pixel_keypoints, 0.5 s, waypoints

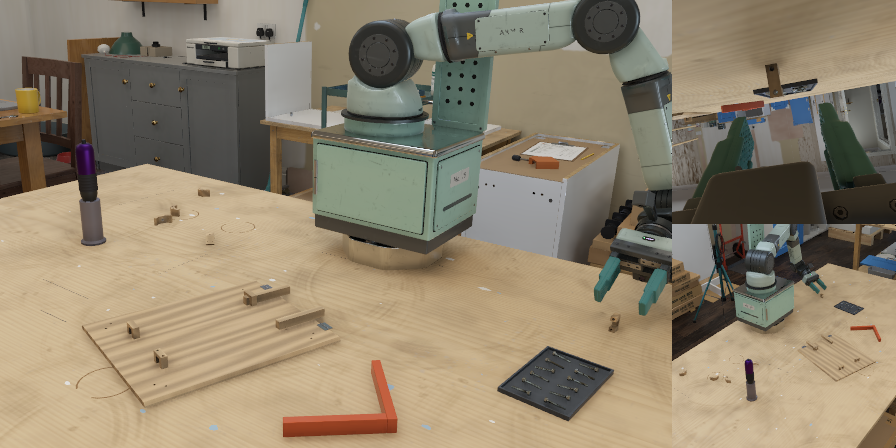R 435 111 1032, -60 65 -48, 75 23 -62, 56. Camera 485, 2 -95 -33

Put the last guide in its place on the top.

R811533502758600501809622501
